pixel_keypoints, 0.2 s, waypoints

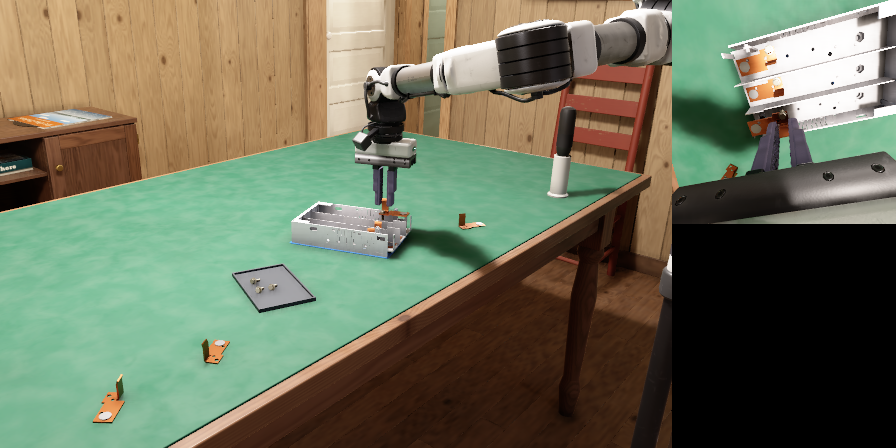R 96 -50 1233, 1 94 35, -92 -13 36, 13. Base. Camera 1224, 0 -94 -35

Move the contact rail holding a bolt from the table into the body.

R548383505553472505540469503
